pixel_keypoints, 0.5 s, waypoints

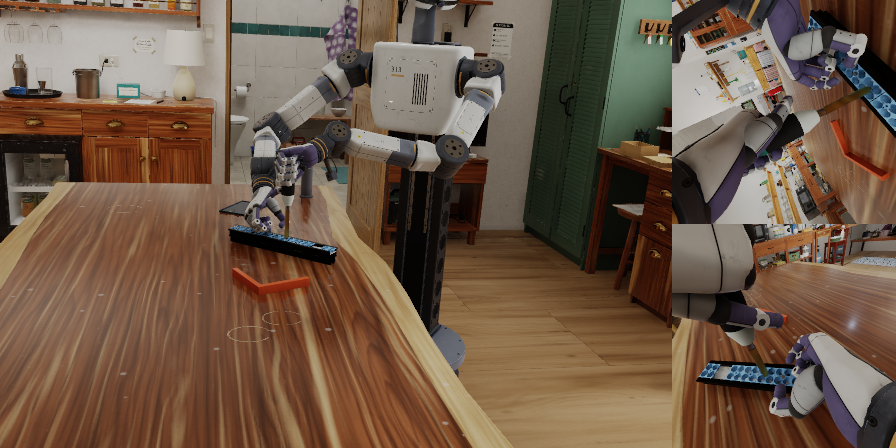R -154 19 1794, 53 82 -21, -61 19 -77, 21, tips 17 22 107, 17 72 107, 6 43 74, -10 40 66, -21 39 59. L -125 -91 1689, -12 62 -77, 99 -1 -16, 0, tips 66 -96 78, 21 -32 80, 6 -26 64, -12 -25 56, -27 -28 50. Base. Camera 574, 5 -96 -28

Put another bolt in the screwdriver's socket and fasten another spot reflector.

R418454500447506502434512498t500501500i500500500m500500500r500500500l500500500 L455402499451443499444443499t498501502i500501495m500496497r500497497l500500499 B500500500
